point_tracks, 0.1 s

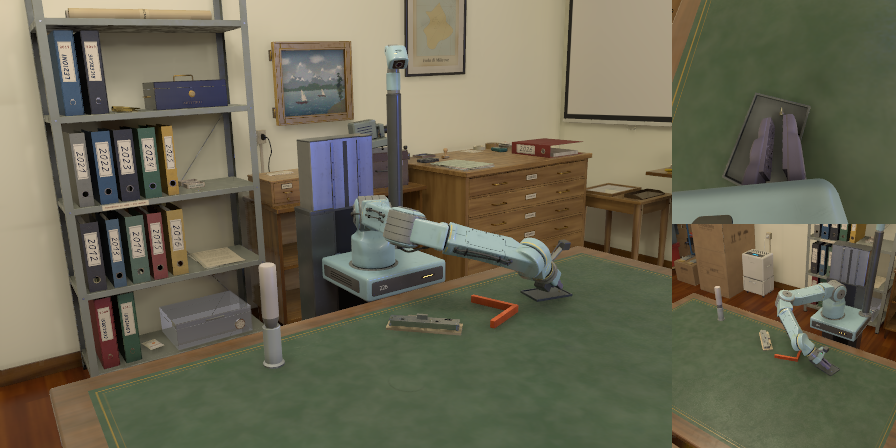R 612 168 1618, 62 43 66, 67 16 -72, 11. Base. Camera 608, -4 -97 -24
0: (539.7, 267.4, 1.539)
1: (551.1, 282.4, 1.629)
2: (561.7, 285.0, 1.607)
base: (0.000, 0.000, 0.000)

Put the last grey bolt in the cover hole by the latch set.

0: (539.9, 267.6, 1.540)
1: (551.3, 282.6, 1.631)
2: (561.9, 285.2, 1.608)
